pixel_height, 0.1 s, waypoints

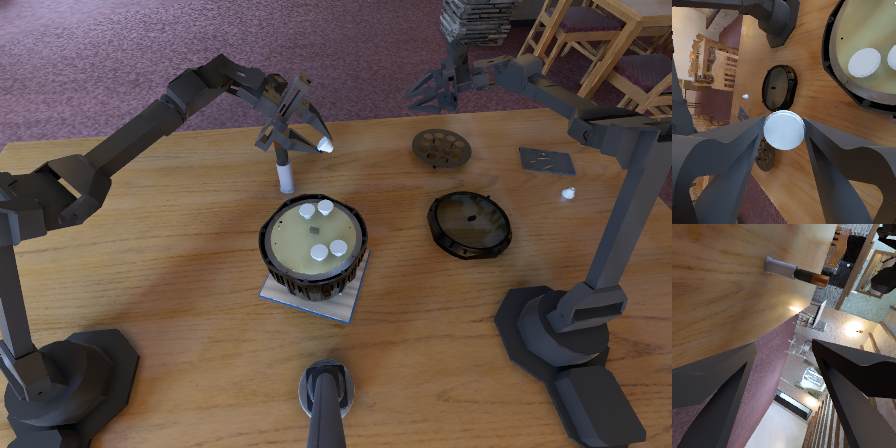R 183 428 683, -91 40 8, -40 -86 -33, 46. L -26 386 474, 79 60 -12, -61 77 -19, 31. Head -6 54. Camera 659, 0 81 59, 100 0 0

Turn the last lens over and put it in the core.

R433112200495510483500 L316160253523529520499 E503500
